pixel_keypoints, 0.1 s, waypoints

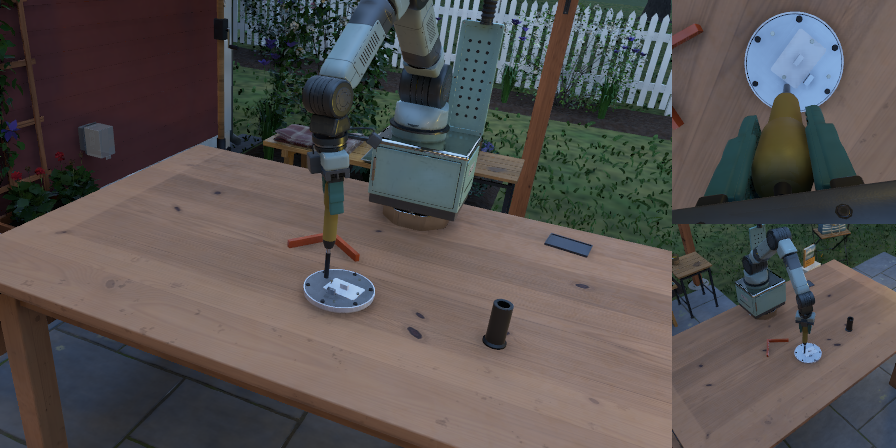R -5 -42 1184, 5 88 47, 26 44 -86, 35. Camera 696, 8 -90 -44

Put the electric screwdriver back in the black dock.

R497385503496460500502475507
